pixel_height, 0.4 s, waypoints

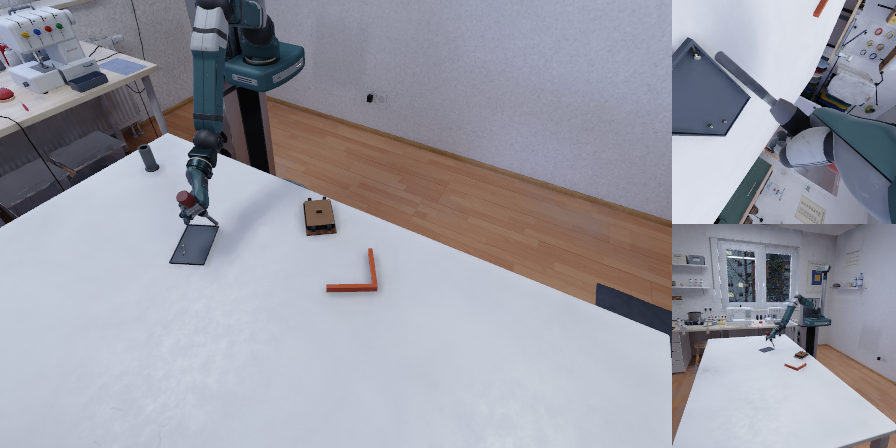R -406 657 661, -69 38 -61, 69 9 -72, 0, tips 35 65 102, 20 40 65, 5 40 63. Base. Camera 780, 1 71 70, 100 -2 0

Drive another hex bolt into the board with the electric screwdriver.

R182204147472495512500t500501500i501509494m500505496 B500500500
